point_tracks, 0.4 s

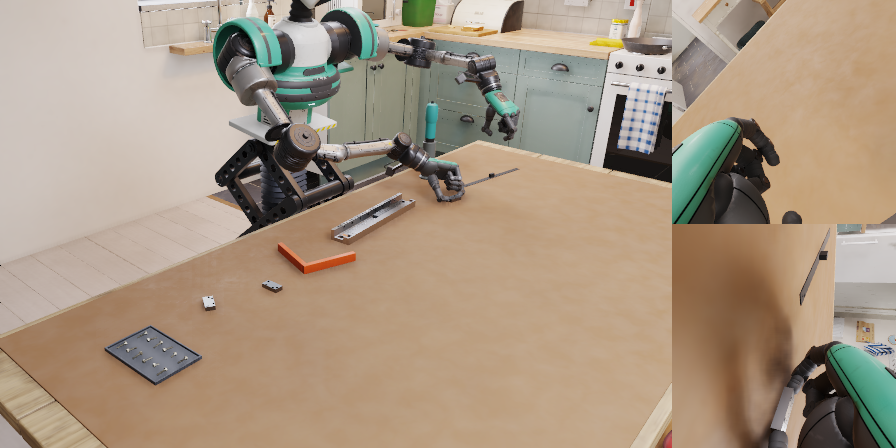R 335 -66 1771, 44 86 -25, 80 -24 56, 22, tips 16 21 106, 17 71 107, 6 45 63, -10 43 56, -22 42 51. L 468 -245 1829, -1 91 40, -56 -34 75, 29, tips 16 -17 107, 16 -77 108, 7 -44 74, -10 -40 66, -21 -39 60. Base. Camera 658, 1 -91 -41
0: (434.0, 163.4, 1.801)
1: (449.2, 200.9, 1.759)
2: (459.5, 197.7, 1.782)
3: (0.016, 0.021, 0.106)
4: (0.017, 0.071, 0.107)
5: (0.006, 0.045, 0.063)
6: (-0.010, 0.043, 0.056)
7: (-0.022, 0.042, 0.051)
10: (501.5, 97.2, 1.780)
11: (490.3, 136.4, 1.847)
12: (503.0, 140.4, 1.811)
13: (0.016, -0.017, 0.107)
14: (0.016, -0.077, 0.108)
15: (0.007, -0.044, 0.074)
16: (-0.010, -0.040, 0.066)
17: (-0.021, -0.039, 0.060)
base: (0.000, 0.000, 0.000)

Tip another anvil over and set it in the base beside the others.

0: (434.2, 163.5, 1.800)
1: (451.3, 200.5, 1.763)
2: (457.9, 198.4, 1.778)
3: (0.017, 0.030, 0.105)
4: (0.018, 0.063, 0.105)
10: (501.6, 97.2, 1.780)
11: (490.4, 136.5, 1.847)
12: (503.1, 140.5, 1.810)
14: (0.017, -0.077, 0.108)
15: (0.006, -0.044, 0.074)
17: (-0.021, -0.040, 0.060)
